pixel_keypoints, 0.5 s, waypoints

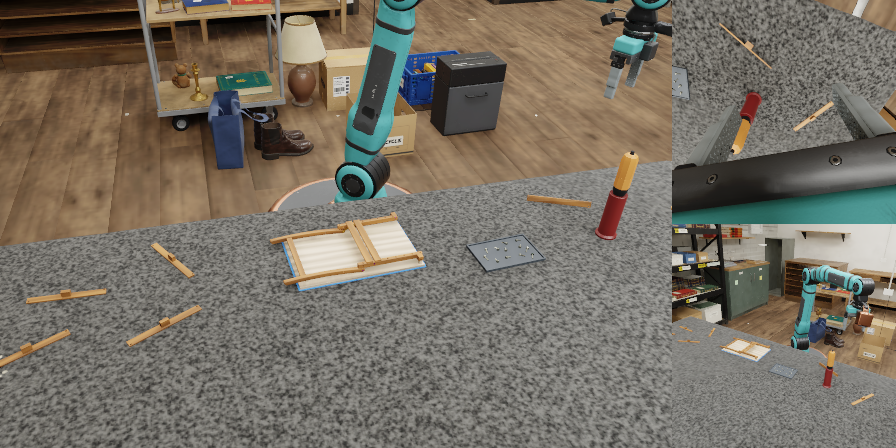R 656 -316 1393, -3 80 59, 73 -39 56, 93. Base. Camera 855, 0 -81 -58

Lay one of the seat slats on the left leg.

R783262527768347520760321530 B500501500
